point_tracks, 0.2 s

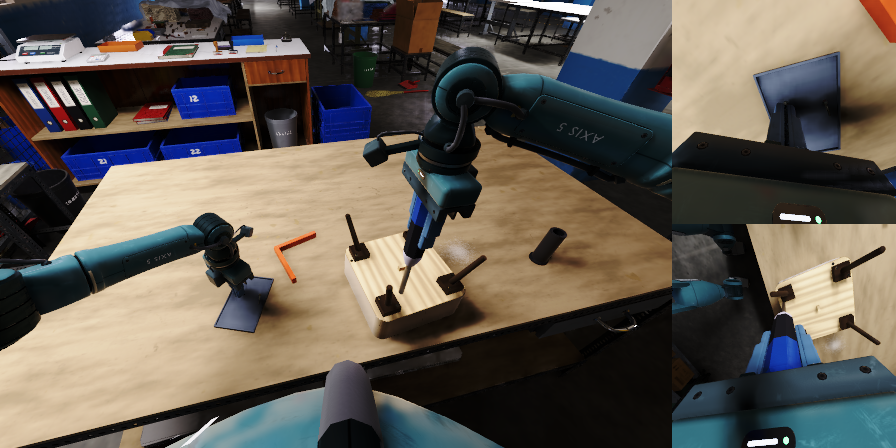R 130 12 426, -1 73 68, -21 -67 71, 31. L -244 167 696, 0 73 68, 81 40 -43, 2. Base. Head 2 43. Camera 612, 0 -73 -68
0: (441.0, 161.7, 0.344)
1: (427.1, 242.8, 0.408)
2: (412.9, 219.5, 0.444)
10: (224.3, 258.9, 0.614)
11: (240.4, 291.9, 0.691)
12: (234.4, 287.5, 0.700)
base: (0.000, 0.000, 0.000)
head: (0.036, 0.752)

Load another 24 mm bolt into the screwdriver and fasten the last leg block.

0: (441.0, 160.6, 0.344)
1: (422.5, 234.5, 0.418)
2: (416.9, 225.3, 0.433)
10: (224.0, 259.5, 0.614)
11: (240.4, 292.8, 0.691)
12: (233.7, 287.7, 0.702)
head: (0.039, 0.752)
